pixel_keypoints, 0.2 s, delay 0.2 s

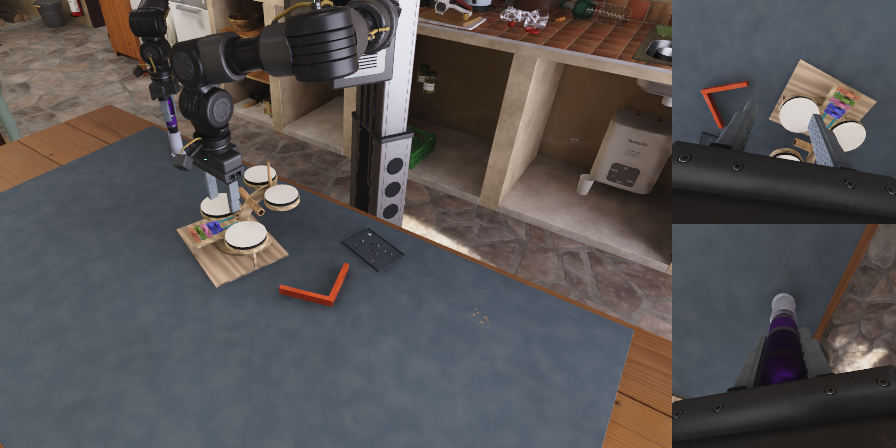R -543 -358 1534, -1 78 62, 8 -62 78, 35. L -235 -52 975, 0 78 62, -75 -41 51, 60. Camera 823, 0 -78 -62

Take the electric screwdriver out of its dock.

R326276494332334497337326492
